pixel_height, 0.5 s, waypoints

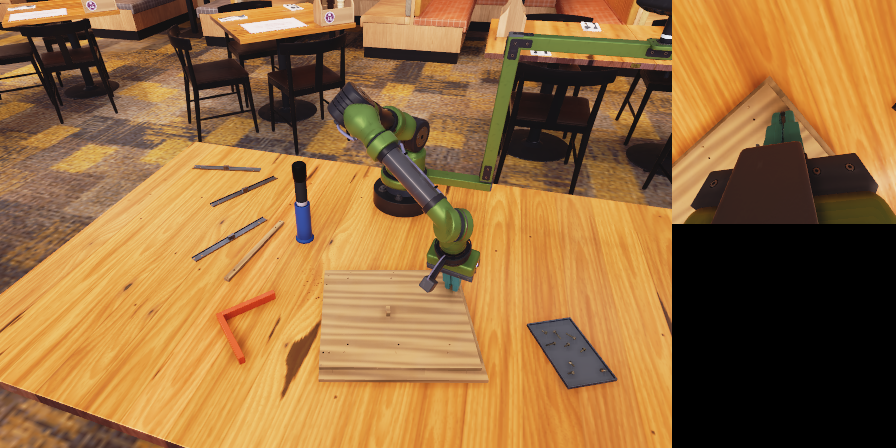R 240 686 685, 19 94 28, 85 -2 -52, 6. Camera 720, -1 60 80, 100 2 0

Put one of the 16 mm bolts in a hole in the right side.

R452282034500500500514
